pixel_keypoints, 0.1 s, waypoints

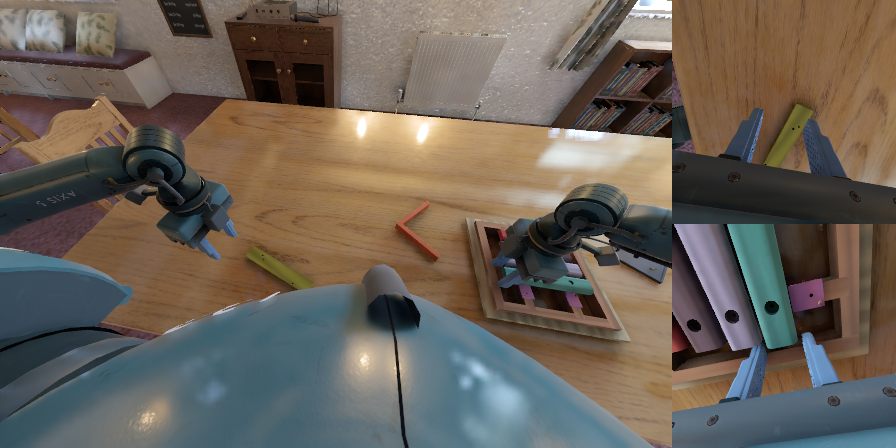R 363 105 490, -1 60 80, -18 78 -60, 40. L -233 38 458, 0 60 80, 33 -75 57, 46. Base. Camera 491, 0 -60 -80

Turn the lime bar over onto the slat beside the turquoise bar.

R709522482662549486669586485 L397488534426523525409560529 B500500500
